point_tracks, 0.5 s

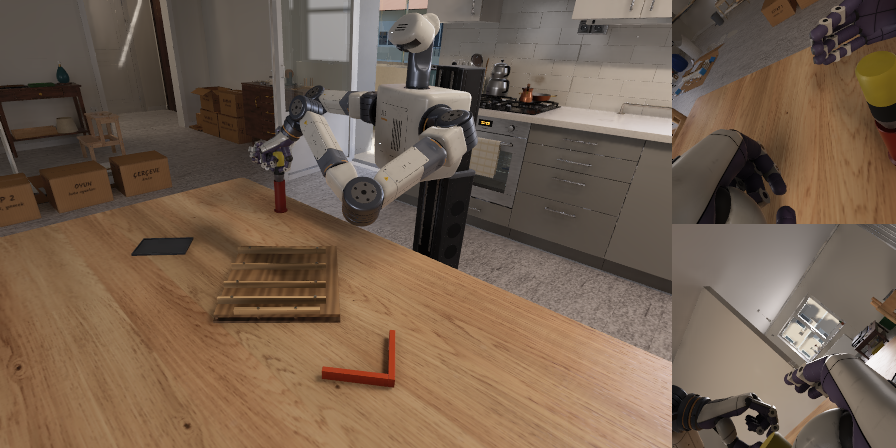R -218 -255 1348, 53 20 -82, -83 -8 -56, 96, tips 15 -12 123, 21 105 124, 4 106 125, -13 107 122, -28 104 102. L -181 -155 1195, -1 90 43, 96 13 -24, 3, tips 17 -34 106, 18 -60 108, 6 -43 75, -10 -40 66, -21 -39 59. Base. Camera 564, 1 -90 -43
0: (258.7, 147.6, 1.446)
1: (286.8, 152.0, 1.380)
2: (255.9, 145.8, 1.315)
3: (0.015, -0.012, 0.123)
4: (0.021, 0.105, 0.124)
5: (0.004, 0.106, 0.125)
6: (-0.013, 0.107, 0.122)
7: (-0.028, 0.104, 0.102)
10: (273.5, 133.0, 1.143)
11: (279.2, 172.7, 1.192)
12: (272.2, 172.0, 1.198)
13: (0.017, -0.034, 0.106)
14: (0.018, -0.060, 0.108)
15: (0.006, -0.043, 0.075)
16: (-0.010, -0.040, 0.066)
17: (-0.021, -0.039, 0.059)
base: (0.000, 0.000, 0.000)

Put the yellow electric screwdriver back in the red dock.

0: (253.1, 144.8, 1.480)
1: (280.2, 148.9, 1.413)
2: (249.8, 142.8, 1.349)
7: (-0.028, 0.105, 0.102)
10: (273.5, 133.0, 1.144)
11: (279.1, 172.7, 1.192)
12: (272.2, 172.0, 1.198)
14: (0.018, -0.060, 0.107)
15: (0.006, -0.044, 0.074)
17: (-0.022, -0.039, 0.059)
